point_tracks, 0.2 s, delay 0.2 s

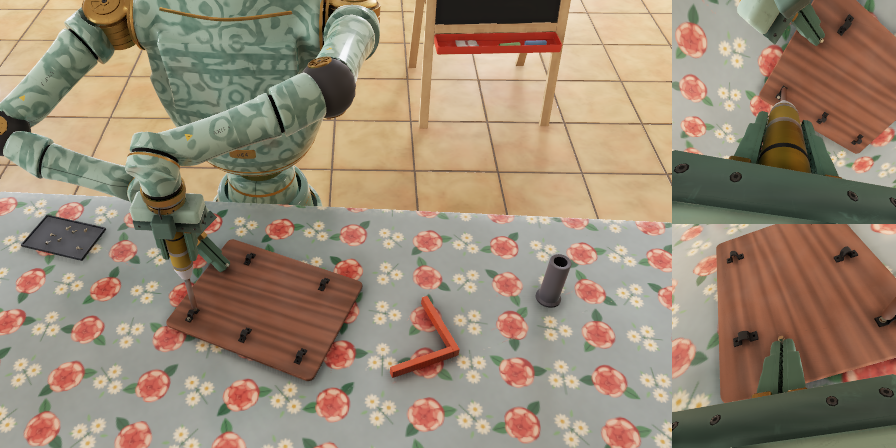R -231 81 1316, 67 72 18, -49 62 -61, 2. L -271 48 1133, 1 71 71, 100 5 -6, 37. Base. Camera 1012, -1 -71 -71
0: (178.0, 220.3, 1.294)
1: (223.9, 259.5, 1.323)
2: (217.5, 266.5, 1.310)
10: (165.2, 200.2, 1.048)
11: (194.8, 251.6, 1.131)
12: (162.7, 250.0, 1.135)
base: (0.000, 0.000, 0.000)

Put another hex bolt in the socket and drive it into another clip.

0: (178.6, 221.6, 1.296)
1: (223.8, 261.0, 1.326)
2: (217.9, 267.6, 1.314)
10: (164.9, 200.5, 1.048)
11: (191.7, 251.8, 1.131)
12: (165.2, 250.4, 1.134)
